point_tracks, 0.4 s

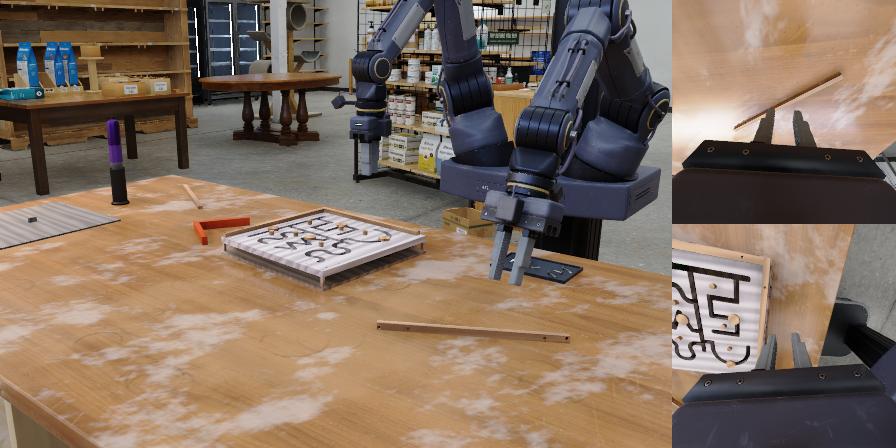R 77 -125 1479, 0 96 28, 50 -24 83, 21. L 257 77 990, -24 97 2, 65 18 -74, 26. Base. Camera 431, 0 -96 -27
0: (369.7, 114.3, 1.446)
1: (364.7, 169.3, 1.462)
2: (373.0, 166.3, 1.496)
10: (524.9, 196.7, 0.988)
11: (518.0, 277.3, 0.973)
12: (492.5, 270.1, 1.007)
base: (0.000, 0.000, 0.000)

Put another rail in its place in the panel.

10: (541.6, 206.4, 0.965)
11: (526.7, 287.9, 0.959)
12: (506.7, 278.5, 1.000)
